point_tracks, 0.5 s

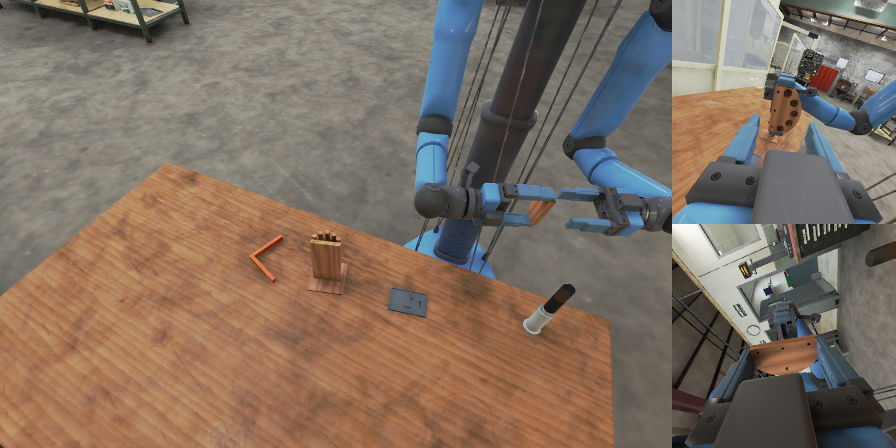R 431 -34 742, 99 7 -8, 3 53 85, 86. L 503 -34 743, -100 -8 6, 9 -85 52, 66. Base. Camera 1724, -1 -65 -76
0: (478.3, 203.3, 0.752)
1: (547.9, 191.9, 0.697)
2: (525.1, 220.3, 0.787)
10: (627.2, 211.6, 0.736)
11: (564.0, 191.3, 0.765)
12: (574.3, 224.4, 0.721)
base: (0.000, 0.000, 0.000)

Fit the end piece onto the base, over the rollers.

0: (477.7, 203.0, 0.752)
1: (546.0, 193.1, 0.702)
2: (525.5, 218.8, 0.783)
10: (626.7, 211.3, 0.736)
11: (563.4, 191.1, 0.765)
12: (573.8, 224.0, 0.720)
base: (0.001, -0.067, 0.000)
